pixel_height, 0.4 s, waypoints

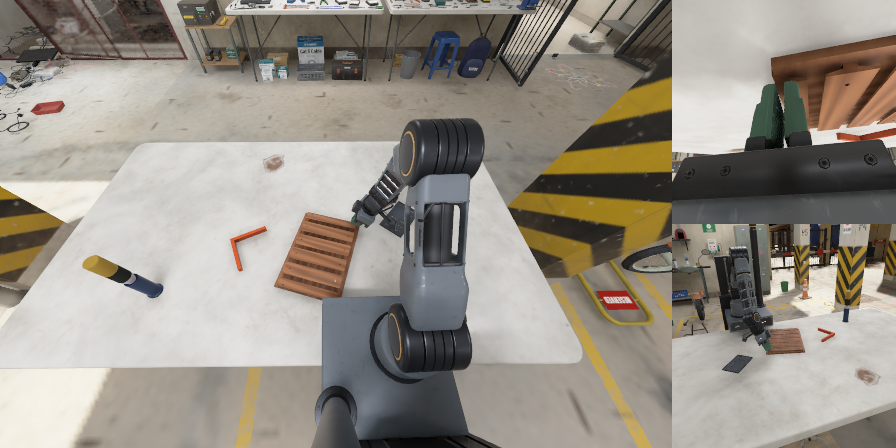R 78 690 469, -36 93 9, -27 -1 -96, 6. Base. Camera 733, 0 83 55, 100 0 0

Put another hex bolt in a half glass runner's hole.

R356220041500500500494 B500500500
